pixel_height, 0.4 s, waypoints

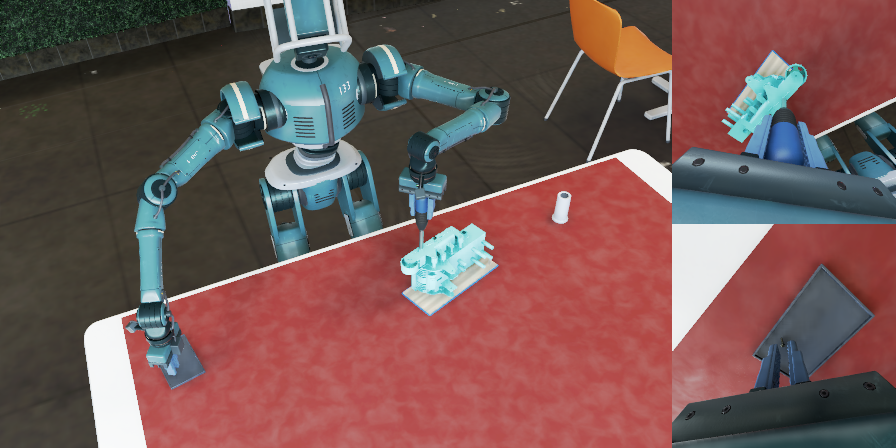R -524 1426 1048, 0 100 0, 15 0 99, 13. L 140 1180 1322, 0 100 1, -92 0 39, 34. Base. Camera 1454, -5 67 74, 100 7 0

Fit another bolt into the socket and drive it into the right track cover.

R172366028 L421212269500500499491 B500500500
